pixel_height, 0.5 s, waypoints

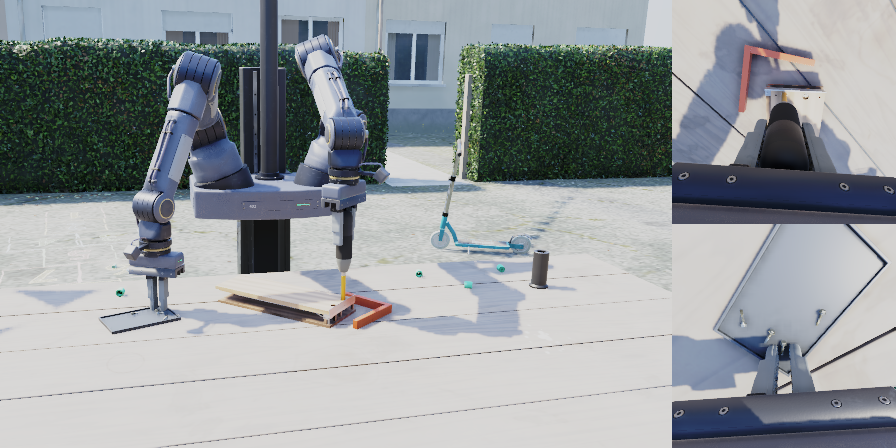R -384 521 1373, 1 100 0, -97 1 23, 12. L 23 358 1371, 1 100 0, -53 0 -85, 36. Base. Camera 538, 0 23 97, 100 -2 0

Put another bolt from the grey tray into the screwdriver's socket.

R158305014500500500488 L342239175500500500484 B500500500
